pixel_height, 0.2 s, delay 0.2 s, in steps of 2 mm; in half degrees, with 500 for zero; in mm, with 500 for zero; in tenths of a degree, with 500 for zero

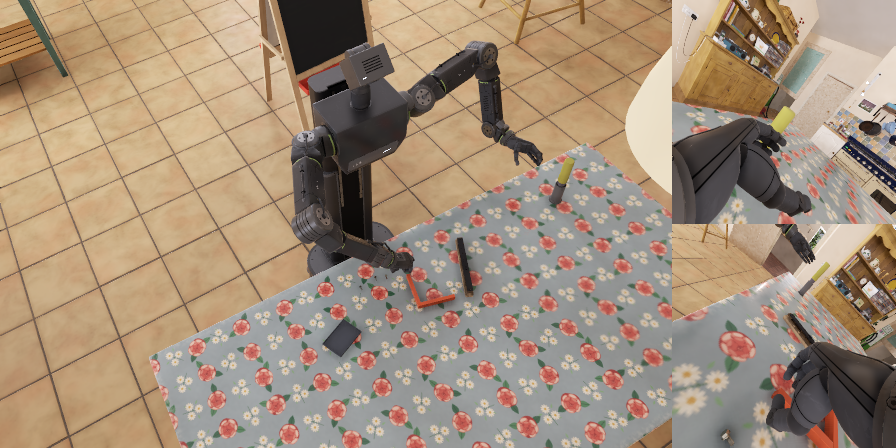R 122 1707 1082, 5 100 2, 93 -5 36, 12, tips 14 22 91, 15 56 91, 5 37 62, -8 34 55, -18 32 50. L 604 1577 1443, 3 19 -98, -100 5 -2, 66, tips 13 0 104, 18 -78 105, 3 -79 105, -10 -79 102, -23 -80 90. Base. Camera 2513, -5 80 60, 100 6 0

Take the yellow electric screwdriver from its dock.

R401268403500500500501t500499500i500500500m500500500r500500500l500500499 L549157458500500500501t500500500i500500500m500500500r500499500l500500500 B500500500
